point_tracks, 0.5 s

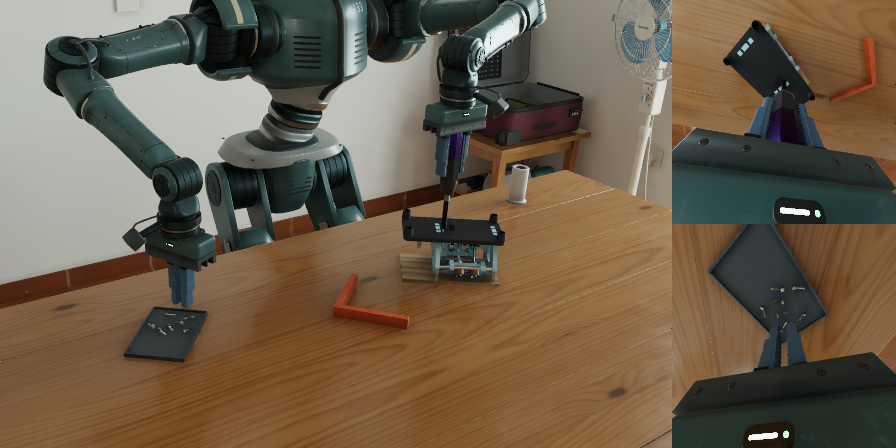R -255 122 1278, -5 91 41, -86 -24 45, 10. L 210 -104 1415, -4 91 41, -82 20 -53, 32. Base. Camera 688, 4 -91 -40
0: (178.7, 230.7, 1.229)
1: (188.3, 298.9, 1.271)
2: (174.6, 293.8, 1.285)
10: (456.0, 102.8, 1.365)
11: (438.4, 168.7, 1.401)
12: (459.4, 164.1, 1.428)
base: (0.000, 0.000, 0.000)

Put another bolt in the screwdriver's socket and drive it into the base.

0: (173.5, 226.6, 1.235)
1: (178.5, 296.2, 1.271)
2: (174.1, 288.0, 1.296)
10: (456.0, 102.2, 1.365)
11: (445.0, 166.9, 1.408)
12: (453.1, 165.1, 1.419)
